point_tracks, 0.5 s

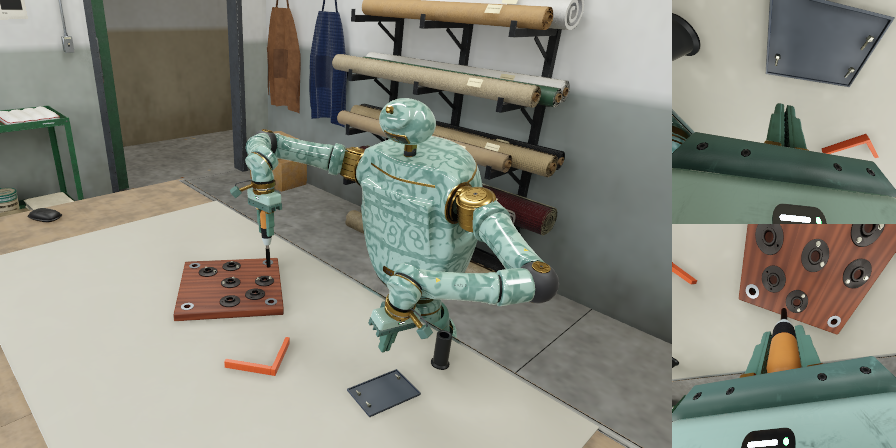R -207 18 1507, 1 94 35, -66 -26 70, 31. L 120 299 1241, -19 80 57, -88 11 -46, 3. Base. Camera 863, 4 -91 -42
0: (262.9, 190.5, 1.464)
1: (270.2, 231.5, 1.489)
2: (260.6, 226.9, 1.525)
10: (396.6, 310.4, 1.173)
11: (380.0, 345.8, 1.236)
12: (387.7, 343.7, 1.246)
base: (0.000, 0.000, 0.000)

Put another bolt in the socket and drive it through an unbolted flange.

0: (285.4, 181.7, 1.409)
1: (295.6, 223.5, 1.422)
2: (291.5, 223.3, 1.438)
10: (375.4, 294.3, 1.235)
11: (351.5, 316.8, 1.315)
12: (357.6, 315.0, 1.327)
